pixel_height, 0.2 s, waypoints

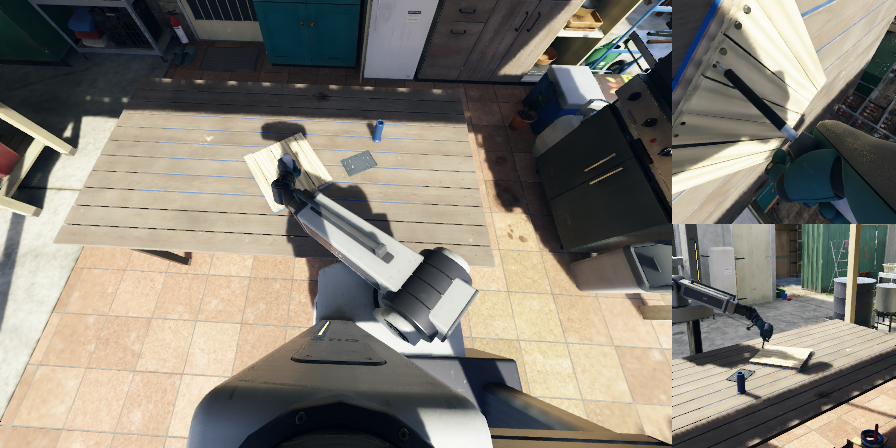R -144 758 555, 57 33 75, -81 38 45, 0, tips 35 65 102, 19 32 74, 5 29 74, -8 26 68, -20 27 70. Base. Camera 884, 0 93 36, 100 0 0

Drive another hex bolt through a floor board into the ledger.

R299163127500500500500t499502499i500500499m500500500r500503484l503500481 B500500500
